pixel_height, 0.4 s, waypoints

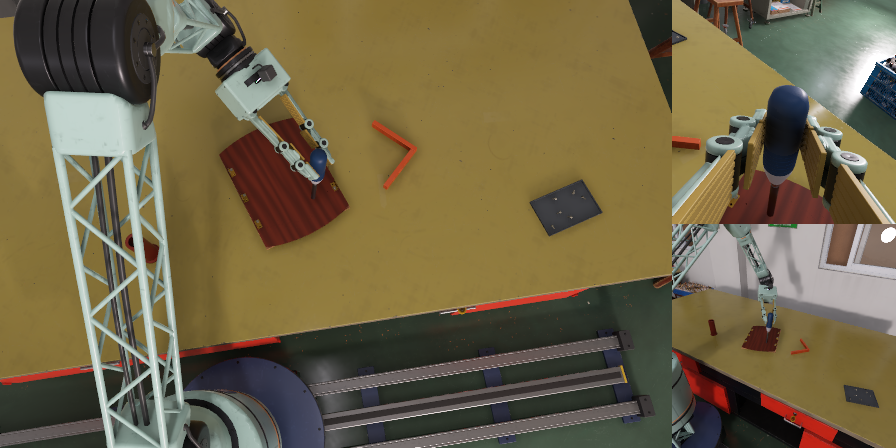R -49 1029 456, 61 50 -62, -67 -10 -74, 35. Base. Camera 1235, -1 95 30, 100 1 0

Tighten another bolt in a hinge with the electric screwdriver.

R326157206505498490491 B500500500
